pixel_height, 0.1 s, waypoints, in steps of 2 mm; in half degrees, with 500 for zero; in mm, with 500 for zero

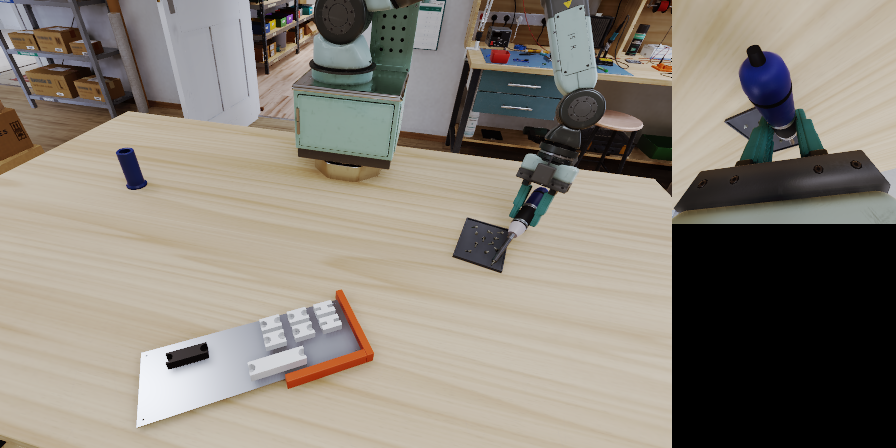R 415 433 603, -22 94 -24, 73 0 -68, 32. Camera 1247, 2 61 79, 100 -3 0

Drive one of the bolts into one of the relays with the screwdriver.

R523217407501500499468
